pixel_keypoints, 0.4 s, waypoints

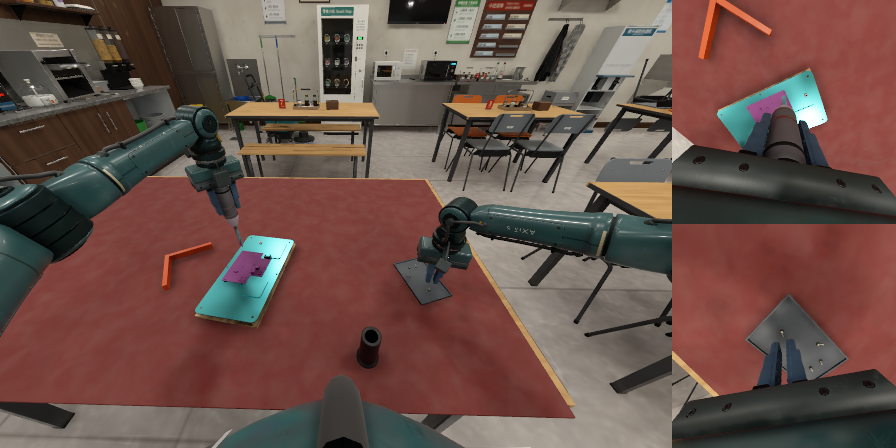R 258 144 599, 0 79 62, -97 -15 20, 8. L -286 -46 593, 1 79 61, 73 -42 54, 36. Base. Camera 526, 0 -79 -61

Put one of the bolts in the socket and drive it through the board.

R608530498602580497587576500 L378418519397478501390482534 B500500500
